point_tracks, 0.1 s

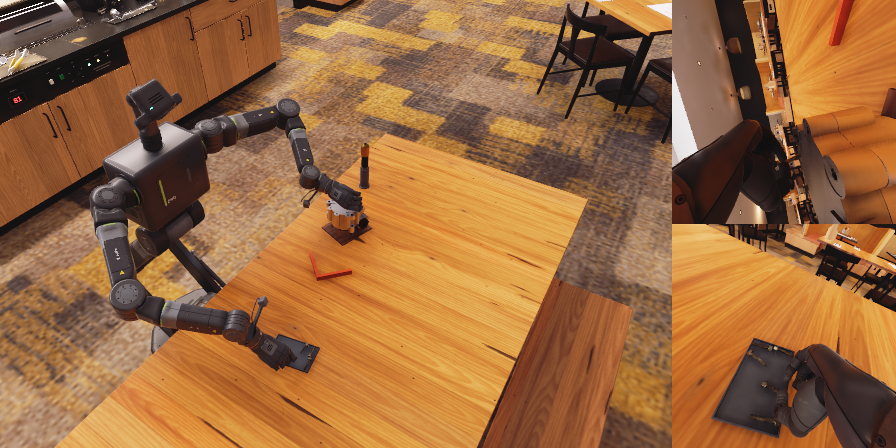R -166 408 1565, 8 48 88, 87 39 -29, 5, tips 17 33 106, 18 61 108, 7 44 74, -10 40 66, -21 39 60. L 96 -72 1890, 81 16 57, -41 -54 74, 0, tips 18 -37 106, 19 -53 108, 7 -45 62, -10 -43 56, -22 -42 51. Base. Camera 1383, -2 -74 -67
0: (274.4, 344.2, 1.459)
1: (278.3, 352.7, 1.568)
2: (285.0, 356.4, 1.561)
3: (0.017, 0.033, 0.106)
4: (0.018, 0.061, 0.108)
5: (0.007, 0.044, 0.074)
6: (-0.010, 0.040, 0.066)
7: (-0.021, 0.039, 0.060)
10: (334.8, 197.7, 1.822)
11: (359.5, 202.4, 1.897)
12: (361.8, 205.1, 1.883)
13: (0.018, -0.037, 0.106)
14: (0.019, -0.053, 0.108)
15: (0.007, -0.045, 0.062)
16: (-0.010, -0.043, 0.056)
17: (-0.022, -0.042, 0.051)
base: (0.000, 0.000, 0.000)

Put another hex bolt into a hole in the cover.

0: (274.3, 344.2, 1.459)
1: (278.2, 352.6, 1.568)
2: (285.0, 356.3, 1.561)
7: (-0.021, 0.039, 0.059)
10: (331.5, 201.9, 1.829)
11: (358.2, 202.5, 1.896)
12: (360.5, 205.3, 1.881)
13: (0.019, -0.042, 0.104)
14: (0.019, -0.049, 0.105)
15: (0.007, -0.045, 0.063)
16: (-0.010, -0.043, 0.055)
17: (-0.021, -0.042, 0.051)
